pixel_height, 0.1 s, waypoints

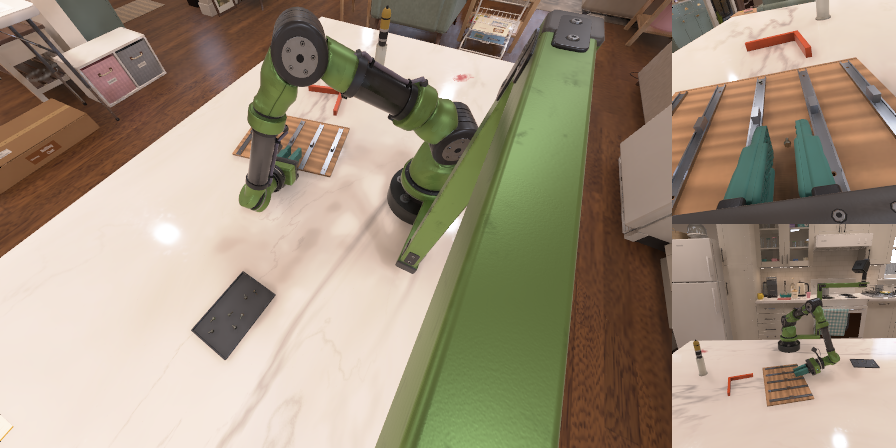R -124 500 527, 27 27 92, 96 0 -29, 22. Camera 530, 0 87 50, 100 0 0

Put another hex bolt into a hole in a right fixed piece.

R293151029500499500493
